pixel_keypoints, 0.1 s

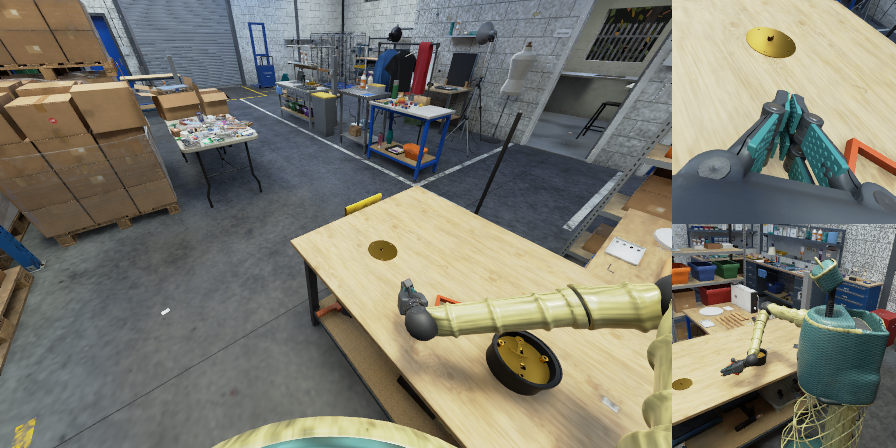R 251 238 866, 10 -12 99, 99 6 -9, 2. Base. Camera 808, 0 -79 -61

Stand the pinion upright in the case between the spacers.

R586615479571597482575597485 B500500500
